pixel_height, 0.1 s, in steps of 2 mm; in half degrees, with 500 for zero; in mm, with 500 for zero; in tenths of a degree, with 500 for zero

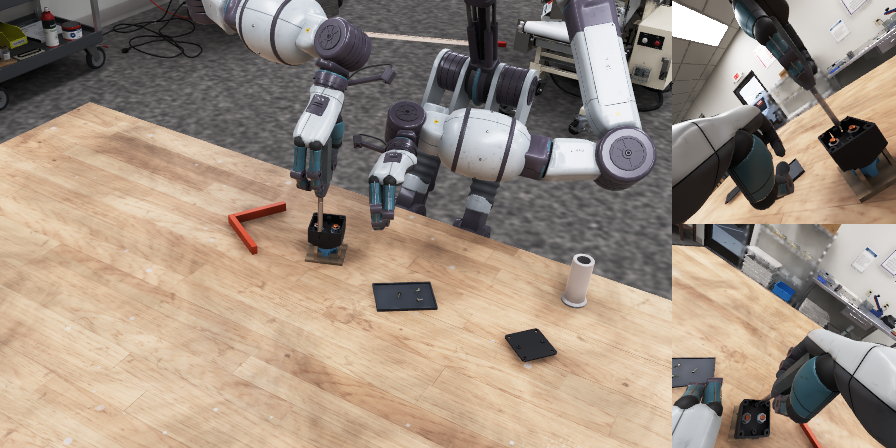R -11 746 1258, 2 100 1, -52 2 -85, 25, tips 21 33 153, 33 79 154, 8 77 155. L 109 856 1251, -6 83 -56, 18 56 81, 2, tips 24 -42 133, 27 -74 136, 9 -54 92. Base. Camera 1699, 1 56 83, 100 -3 0

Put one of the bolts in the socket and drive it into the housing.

R319179475500500500486t503532489i498482493m500487494 L379229421500500500501t500500500m500500500 B500500500
